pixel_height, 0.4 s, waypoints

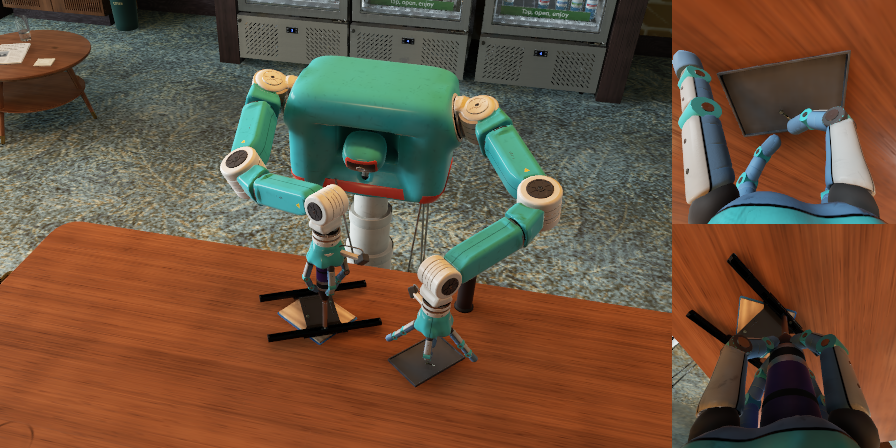R -13 1000 1159, 0 100 -2, -96 -1 -28, 23, tips 0 -16 122, 18 0 122, 0 21 122, -18 0 122. L 217 1111 1071, 0 100 0, 32 0 95, 15, tips 0 14 111, 94 0 110, 0 -14 111, -95 0 110. Base. Camera 1156, 0 58 81, 100 -1 0

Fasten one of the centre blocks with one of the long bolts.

R325287152500500500485t500522485i465509471m499460465r535508473 L429350044500500500499t500499500i503500497m500500500r498500498 B500500500
